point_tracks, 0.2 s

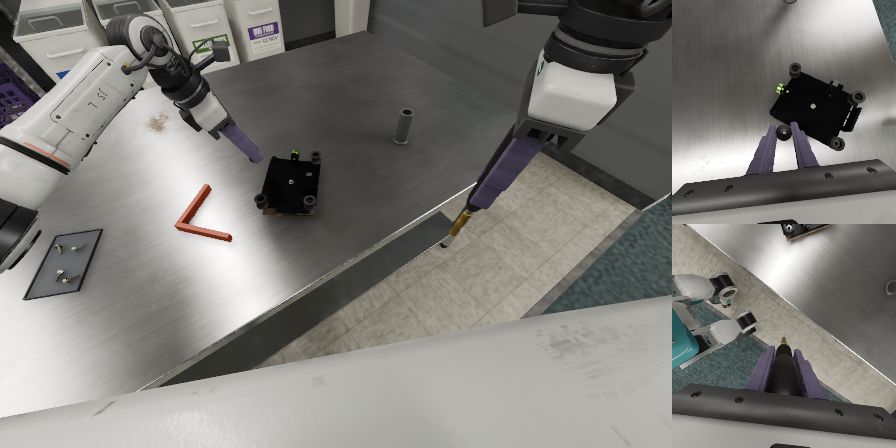R 211 -51 351, 0 56 83, 48 -73 49, 34. L -192 -167 580, 32 35 88, 55 69 -47, 26. Camera 481, 0 -56 -83
0: (544.7, 106.5, 0.251)
1: (481.3, 200.2, 0.337)
2: (488.4, 174.8, 0.364)
10: (213.8, 113.5, 0.475)
11: (256.5, 156.9, 0.569)
12: (248.8, 145.8, 0.591)

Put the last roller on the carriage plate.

0: (545.5, 105.5, 0.250)
1: (482.3, 197.3, 0.339)
2: (488.1, 176.5, 0.361)
10: (229.1, 106.3, 0.496)
11: (265.6, 145.8, 0.597)
12: (262.1, 141.3, 0.607)
